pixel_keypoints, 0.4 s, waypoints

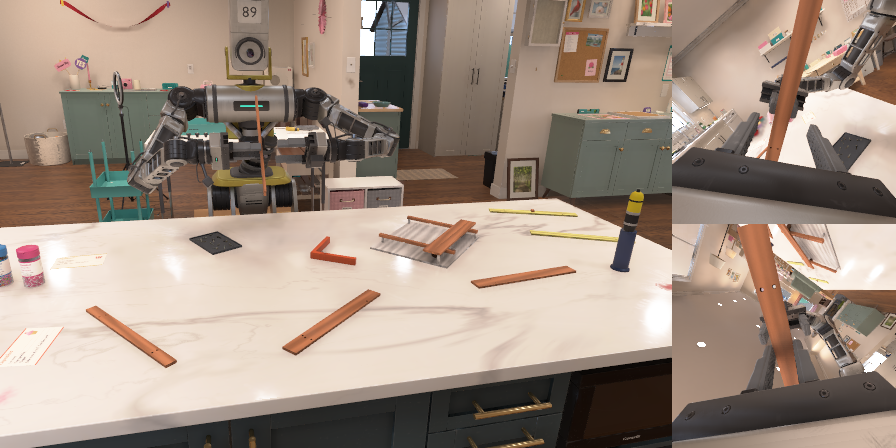R -216 -198 1317, 98 -6 21, -17 43 89, 26. L -151 -199 1331, -98 6 -21, -17 43 89, 67. Base. Camera 559, 2 -94 -34

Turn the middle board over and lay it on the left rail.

R375391500420384503420395497 L480388497437396484437382511
